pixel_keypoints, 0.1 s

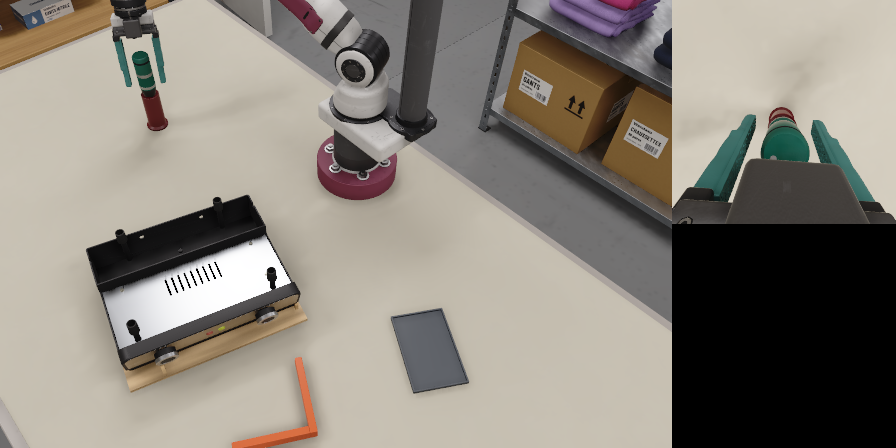R -410 -313 1361, 4 84 54, -98 14 -14, 60. Camera 970, 1 -65 -76

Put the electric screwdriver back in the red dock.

R294176481326260481287266481
